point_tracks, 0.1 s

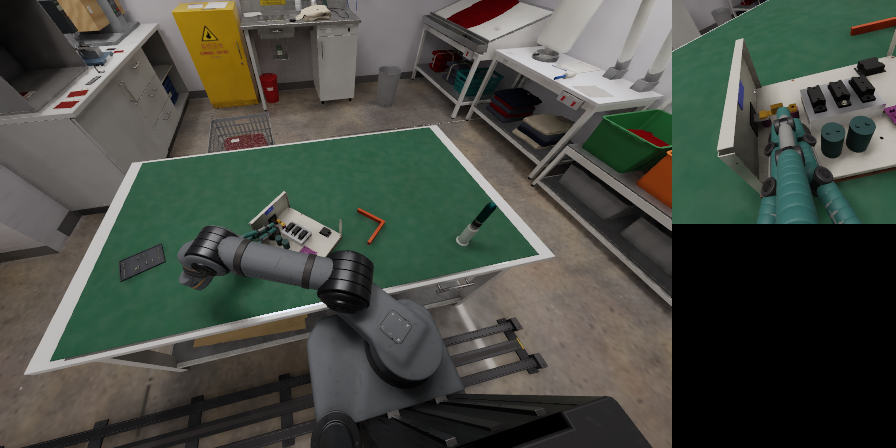R -252 15 870, 50 -44 74, 82 -2 -57, 8. Base. Camera 772, 0 -60 -80
0: (245.3, 242.6, 0.781)
1: (267.7, 226.9, 0.878)
2: (272.5, 226.8, 0.862)
base: (0.000, 0.000, 0.000)

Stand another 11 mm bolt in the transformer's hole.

0: (245.4, 242.7, 0.782)
1: (268.0, 227.1, 0.878)
2: (272.3, 227.0, 0.864)
